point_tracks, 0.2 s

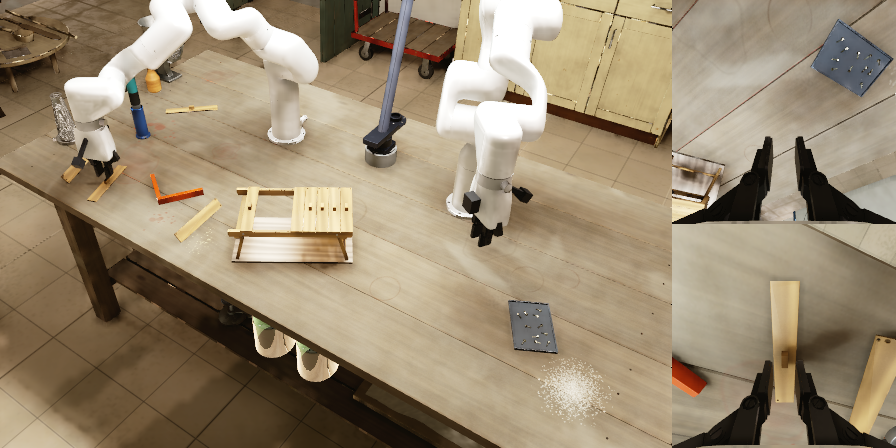R -686 -164 1822, 0 76 65, -97 -16 19, 24. L 330 19 1396, 0 75 66, 36 61 -70, 24. Camera 1126, 0 -76 -65
0: (92.0, 132.6, 1.744)
1: (109.0, 168.5, 1.818)
2: (95.7, 166.3, 1.826)
10: (489.8, 189.6, 1.318)
11: (486.1, 237.7, 1.381)
12: (475.9, 225.6, 1.412)

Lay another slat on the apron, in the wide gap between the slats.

0: (92.2, 133.2, 1.745)
1: (109.7, 169.1, 1.819)
2: (95.4, 166.8, 1.828)
